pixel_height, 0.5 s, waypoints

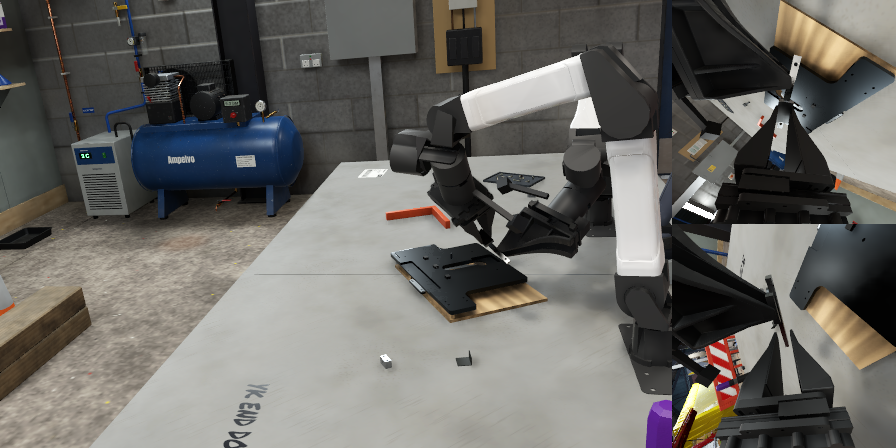R 250 430 1054, -71 57 -41, 26 76 60, 17. L 219 409 1072, 25 79 57, -85 46 -26, 16. Camera 540, -3 32 95, 100 10 0

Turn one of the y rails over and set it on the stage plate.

R496224138489517492519 L489240145499519533497
